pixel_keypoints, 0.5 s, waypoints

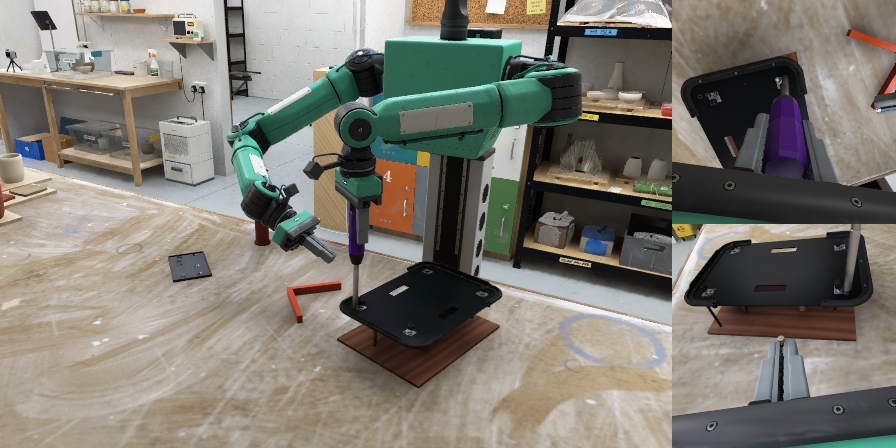R -16 71 1203, 77 60 -24, -51 33 -80, 2. L 42 18 1030, 4 92 39, -36 -35 86, 29. Base. Camera 650, 1 -92 -38

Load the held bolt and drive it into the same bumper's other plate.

R452498500495543503488550498 L520397489519486478523491501 B500500500
